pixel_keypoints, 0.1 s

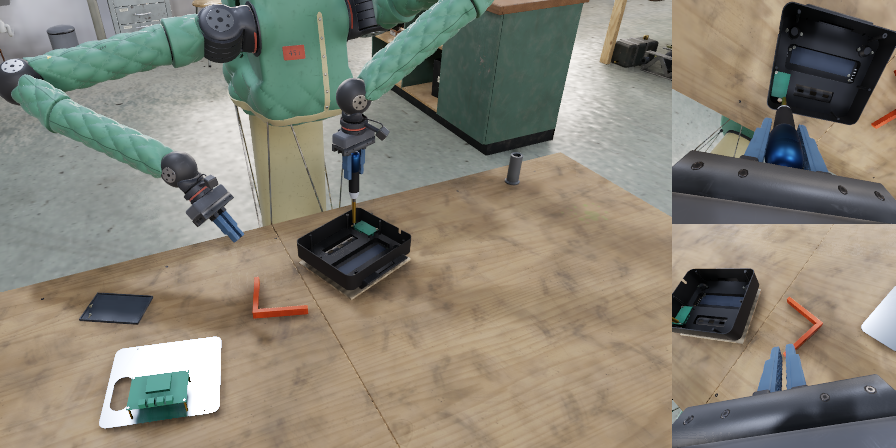R -244 27 1311, 64 76 13, -45 50 -74, 7. L 47 -138 1419, 2 82 57, -73 40 -55, 34. Camera 913, -2 -82 -57

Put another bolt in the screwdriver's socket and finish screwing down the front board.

R367459500404510502396520498 L517361501514424508519421495
